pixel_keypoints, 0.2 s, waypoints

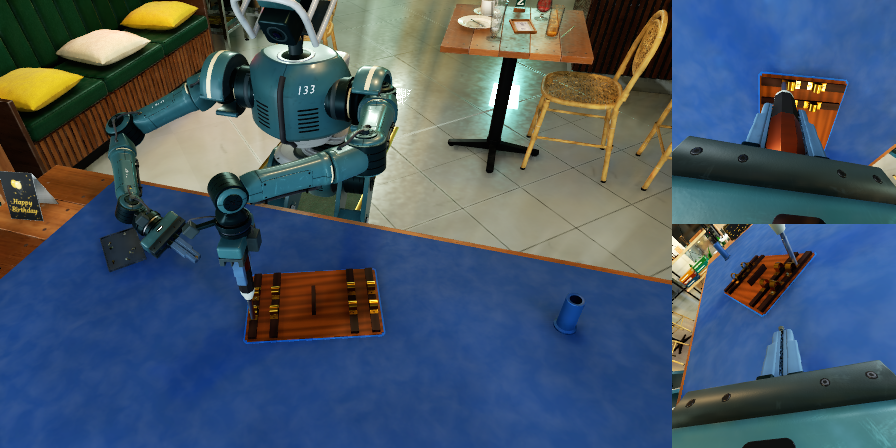R -355 82 1239, 81 58 -7, -55 73 -40, 2. L -193 103 1038, 3 77 64, 9 -64 76, 30. Base. Camera 1663, -3 -76 -64

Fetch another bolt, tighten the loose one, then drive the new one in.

R331515495370550488367555487 L399510502410569491407579514
